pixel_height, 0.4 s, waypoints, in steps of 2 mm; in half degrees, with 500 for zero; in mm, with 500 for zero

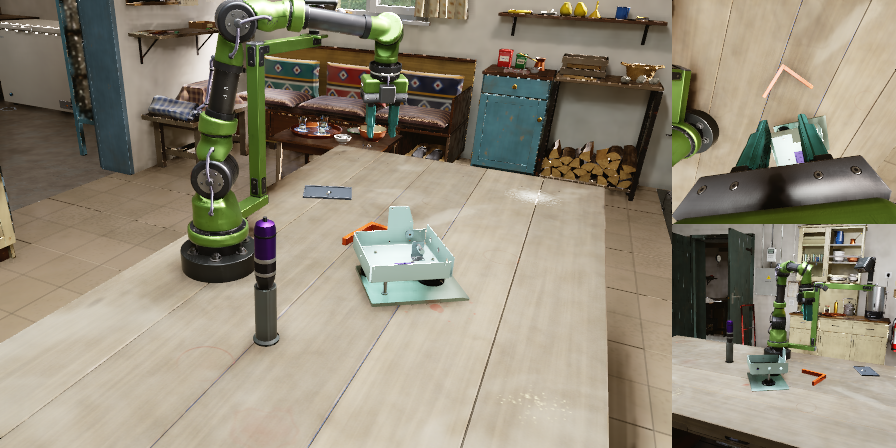R 114 307 1209, 1 99 11, 99 -3 13, 39. Camera 1361, 2 41 91, 100 -4 0

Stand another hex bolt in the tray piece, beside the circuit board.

R357113530529503503494
